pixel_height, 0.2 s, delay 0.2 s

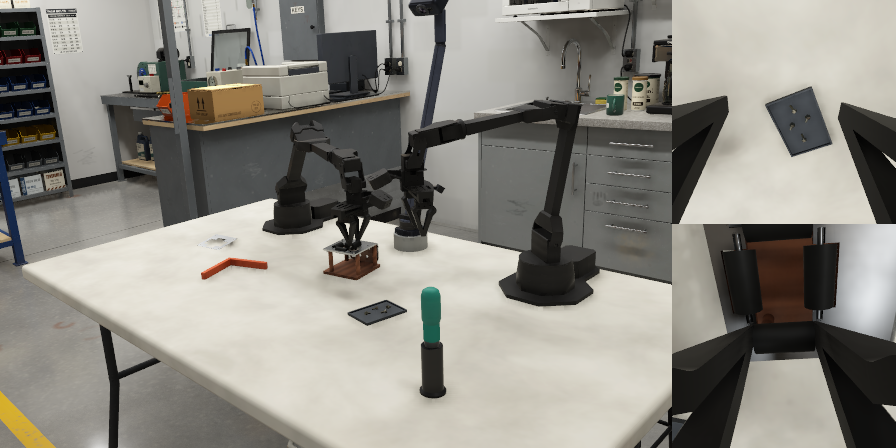R 16 535 1666, 0 100 0, 60 0 80, 33. L 162 444 1449, -1 100 0, 12 0 -99, 62. Camera 632, -2 28 96, 100 6 0

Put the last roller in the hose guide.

R354243087497500503490 L417227187500500500500
